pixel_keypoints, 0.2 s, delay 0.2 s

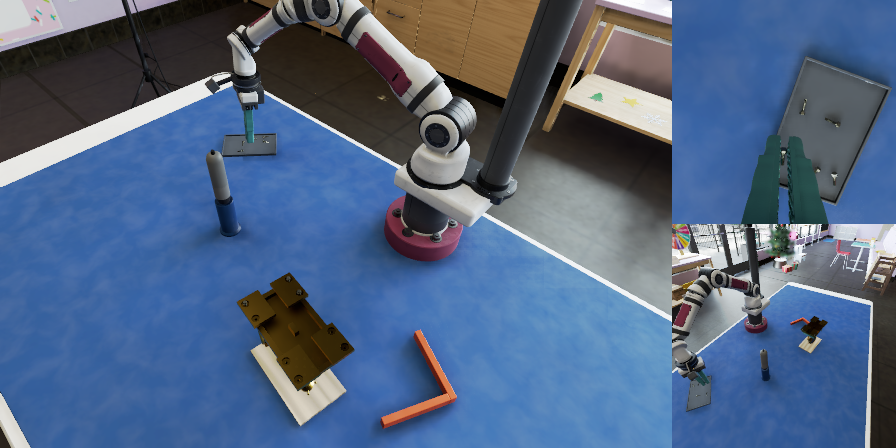R -228 -231 1126, -8 72 69, -33 -67 67, 6. Camera 724, 2 -69 -73

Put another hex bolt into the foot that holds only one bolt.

R412286418412363410410358407
